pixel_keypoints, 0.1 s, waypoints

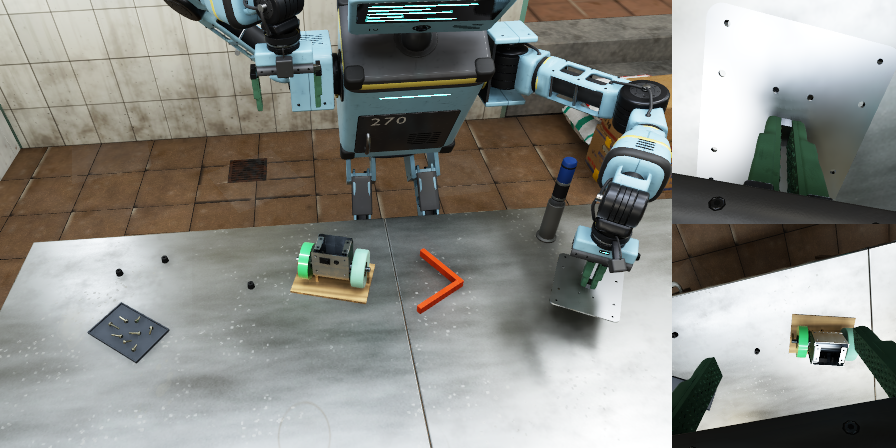R -98 -254 1130, 3 74 68, 100 -7 3, 110. L 530 119 1131, 2 74 67, -91 -26 32, 7. Base. Camera 948, -3 -74 -67

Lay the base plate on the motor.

R447235500 L772511488748572489758576491
